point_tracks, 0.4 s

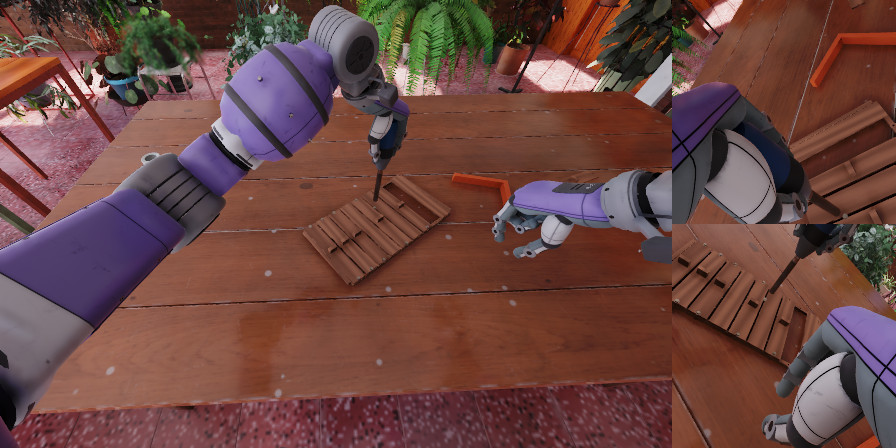R 276 30 418, 0 64 77, -53 -65 54, 9, tips 15 30 124, 15 64 125, 7 44 74, -10 40 66. L 93 -138 519, -2 67 75, -74 49 -46, 27, tips 16 -27 124, 20 -69 125, 4 -69 124, -12 -66 122. Base. Head 13 50. Camera 472, 0 -64 -77
0: (559.7, 184.8, 0.325)
1: (518.3, 248.2, 0.410)
2: (501.9, 235.5, 0.426)
3: (0.015, 0.030, 0.124)
4: (0.015, 0.064, 0.125)
5: (0.007, 0.044, 0.074)
6: (-0.010, 0.040, 0.066)
10: (393.7, 88.6, 0.429)
11: (374.3, 157.1, 0.508)
12: (390.2, 148.2, 0.530)
13: (0.016, -0.027, 0.124)
14: (0.020, -0.069, 0.125)
15: (0.004, -0.069, 0.124)
16: (-0.012, -0.066, 0.122)
base: (0.000, 0.000, 0.000)
head: (0.225, 0.874)

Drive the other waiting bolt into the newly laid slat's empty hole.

0: (559.7, 184.9, 0.325)
1: (518.2, 248.2, 0.410)
2: (502.0, 235.6, 0.425)
4: (0.015, 0.063, 0.125)
6: (-0.010, 0.041, 0.066)
10: (393.0, 94.5, 0.434)
11: (376.5, 160.0, 0.516)
12: (387.2, 153.9, 0.531)
13: (0.018, -0.055, 0.113)
14: (0.019, -0.052, 0.120)
15: (0.005, -0.060, 0.120)
head: (0.223, 0.874)
